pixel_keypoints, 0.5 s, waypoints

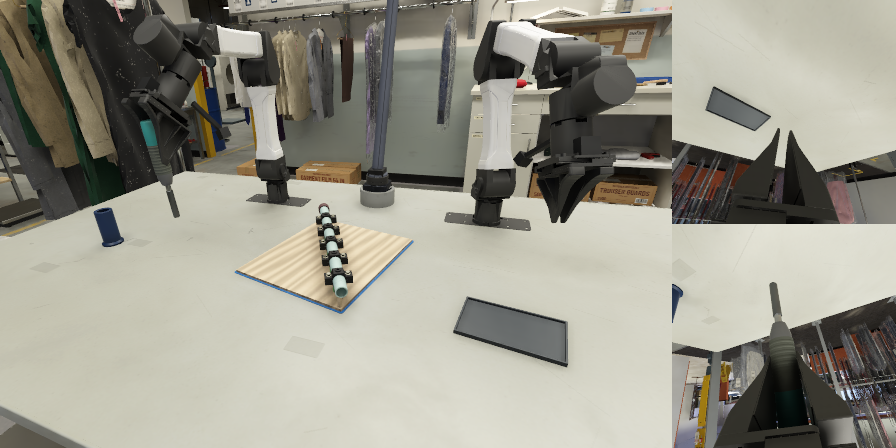R -335 -126 695, -34 91 -22, 82 18 -54, 31. L 377 -13 612, 2 100 -2, 100 -2 -7, 12. Camera 381, -4 -91 -41

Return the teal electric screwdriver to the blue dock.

R294321566259389583263392584 L717382500731486500708487500
